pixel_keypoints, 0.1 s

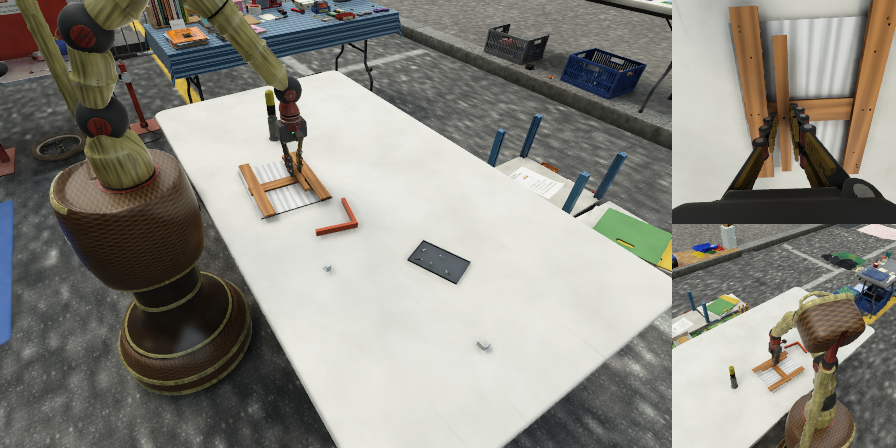R -143 -193 1333, 0 74 67, -90 29 -32, 18. Base. Camera 814, -1 -74 -68

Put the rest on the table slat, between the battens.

R455371504462416502455419505 B500500500
